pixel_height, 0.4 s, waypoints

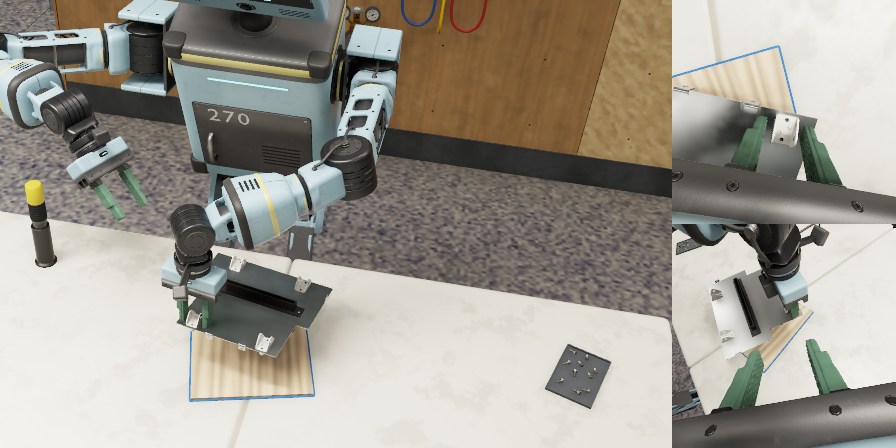R -317 985 1313, 58 71 -40, -57 0 -82, 48. L -184 1152 1201, 0 100 -1, -93 0 36, 38. Base. Camera 1291, 4 60 80, 100 -7 0

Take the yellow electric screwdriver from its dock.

R124204304501498504500 L194313147 B500500500
